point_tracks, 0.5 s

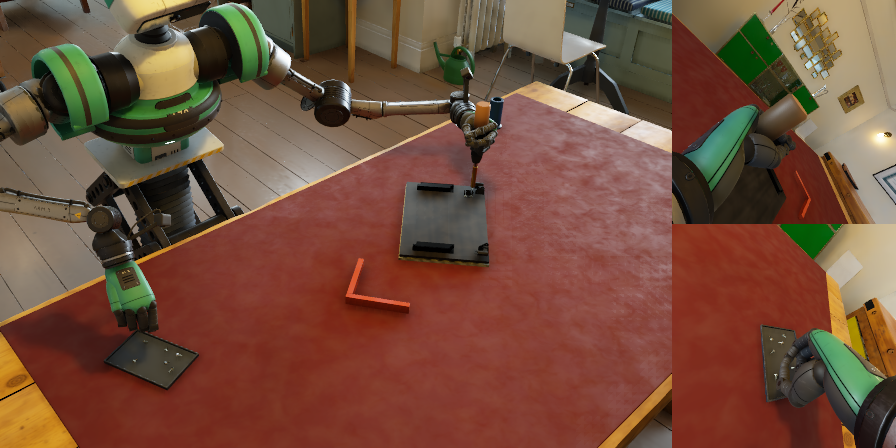R -358 198 1315, -1 81 58, 52 50 -69, 0, tips 17 41 107, 19 50 108, 6 44 65, -10 42 58, -22 41 52. L 310 -197 1602, -52 47 -72, -86 -29 43, 0, tips 14 -47 121, 23 -44 123, 5 -46 123, -9 -34 66, -21 -36 65. Base. Camera 1720, 0 -82 -58
0: (136.4, 278.7, 1.245)
1: (144.9, 323.8, 1.322)
2: (148.3, 330.1, 1.308)
3: (0.017, 0.041, 0.107)
4: (0.019, 0.050, 0.108)
5: (0.006, 0.044, 0.065)
6: (-0.010, 0.042, 0.058)
7: (-0.022, 0.041, 0.052)
10: (487.3, 119.5, 1.688)
11: (464.7, 137.1, 1.606)
12: (472.8, 139.1, 1.597)
13: (0.014, -0.047, 0.121)
14: (0.023, -0.044, 0.123)
15: (0.005, -0.046, 0.123)
16: (-0.009, -0.034, 0.066)
17: (-0.021, -0.036, 0.065)
base: (0.000, 0.000, 0.000)

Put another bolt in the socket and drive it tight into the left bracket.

0: (136.2, 278.6, 1.245)
1: (144.7, 323.7, 1.322)
2: (148.2, 330.1, 1.308)
3: (0.020, 0.056, 0.097)
4: (0.022, 0.037, 0.098)
5: (0.006, 0.044, 0.064)
6: (-0.011, 0.042, 0.057)
7: (-0.021, 0.041, 0.053)
10: (488.0, 121.1, 1.690)
11: (465.4, 139.1, 1.609)
12: (473.5, 141.1, 1.600)
13: (0.017, -0.067, 0.111)
14: (0.017, -0.030, 0.116)
15: (0.005, -0.035, 0.116)
16: (-0.009, -0.037, 0.060)
17: (-0.021, -0.039, 0.059)
